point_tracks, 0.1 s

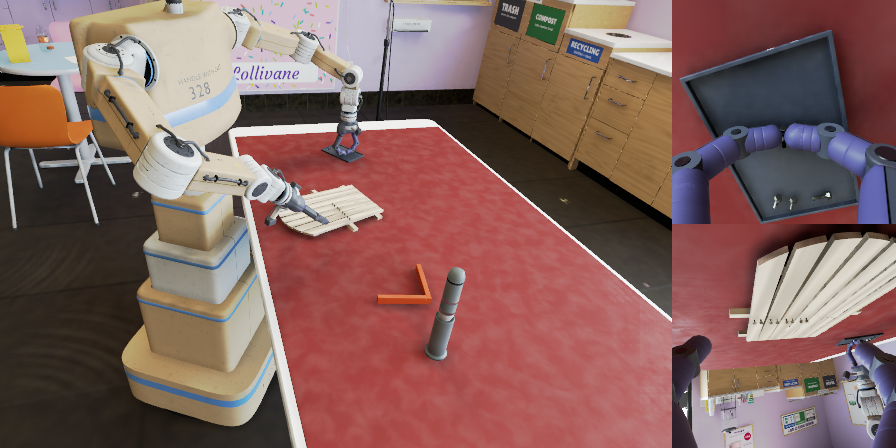R -77 -44 1228, 37 20 90, -72 -56 42, 110, tips 0 -64 146, 0 63 147. L 37 -277 1774, -7 83 55, -84 26 -48, 1, tips 0 9 130, 0 -9 131. Base. Camera 758, 6 -83 -56
0: (286.5, 195.9, 1.120)
1: (323.7, 220.2, 1.201)
2: (291.2, 194.5, 1.256)
3: (0.000, -0.064, 0.146)
4: (0.000, 0.063, 0.147)
10: (346.7, 124.7, 1.707)
11: (342.1, 153.9, 1.769)
12: (346.5, 153.0, 1.779)
13: (0.000, 0.009, 0.130)
14: (0.000, -0.009, 0.131)
base: (0.000, 0.000, 0.000)

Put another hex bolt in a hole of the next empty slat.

0: (286.5, 195.9, 1.120)
1: (323.7, 220.2, 1.201)
2: (291.2, 194.6, 1.256)
10: (346.8, 124.9, 1.708)
11: (342.3, 154.1, 1.770)
12: (346.4, 153.2, 1.779)
13: (0.000, 0.006, 0.129)
14: (0.000, -0.005, 0.129)
